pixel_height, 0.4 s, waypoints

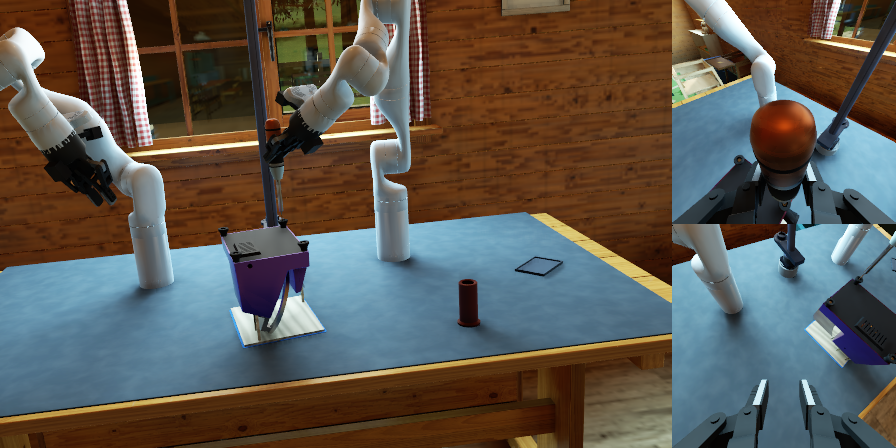R -511 268 1318, 31 88 37, 89 -12 -44, 33. L -152 233 1471, -64 56 52, 63 0 77, 35. Camera 599, -2 27 96, 100 8 0

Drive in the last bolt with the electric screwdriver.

R099194331 L277153362500500500467
